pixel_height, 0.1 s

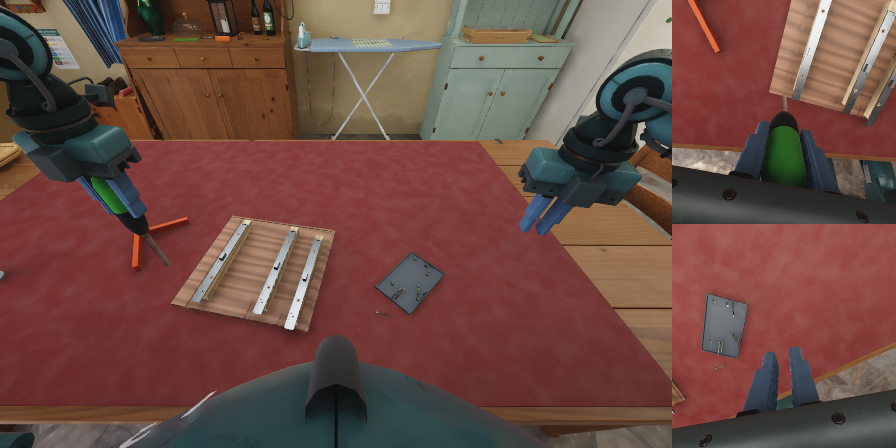R 325 299 299, 0 100 1, 96 0 -28, 14. L -322 261 299, 0 100 0, 99 0 -15, 31. Base. Head 0 45. Camera 531, 0 71 71, 100 0 0

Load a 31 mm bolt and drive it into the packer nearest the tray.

R534224232500500500500 L122206271500500500470 B500500500 E501500
